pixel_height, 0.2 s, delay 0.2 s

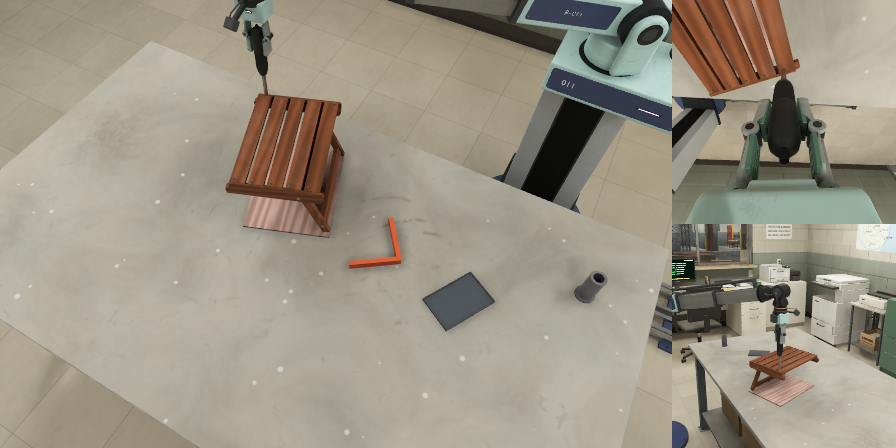R -181 821 1056, 0 100 0, -92 0 39, 30. Base. Camera 1177, 0 83 55, 100 0 0

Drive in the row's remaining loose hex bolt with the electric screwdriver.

R259046352500500500489 B500500500
